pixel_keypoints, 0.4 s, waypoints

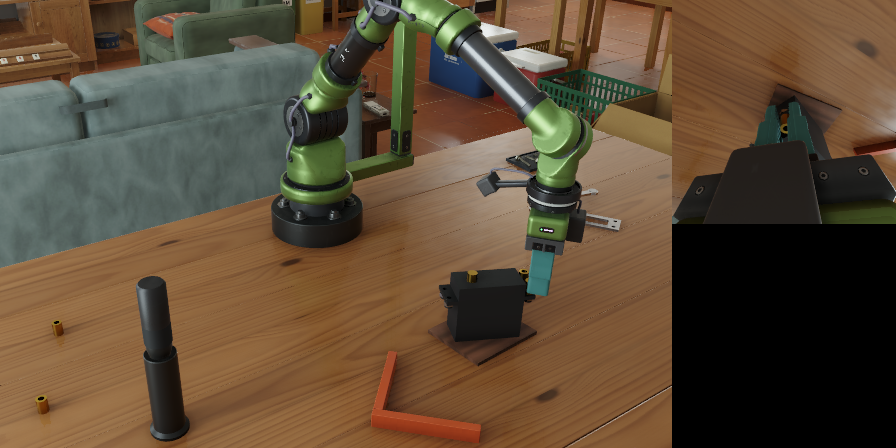R 284 81 1048, 0 88 48, -32 45 -83, 13. Camera 647, 0 -89 -46

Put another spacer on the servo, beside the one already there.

R713471501703572507699597495
